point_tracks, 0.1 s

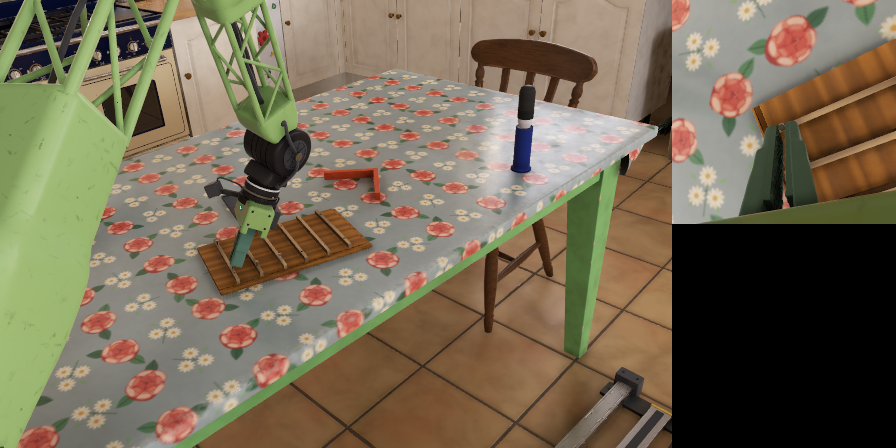R -187 78 1097, -36 89 28, -25 -38 89, 6. Base. Camera 633, -7 -86 -50
0: (254.0, 206.8, 1.063)
1: (233.9, 268.4, 1.086)
2: (232.6, 262.2, 1.108)
base: (0.000, 0.000, 0.000)

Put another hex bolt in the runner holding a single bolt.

0: (254.4, 206.7, 1.065)
1: (234.1, 267.5, 1.090)
2: (233.1, 262.7, 1.108)
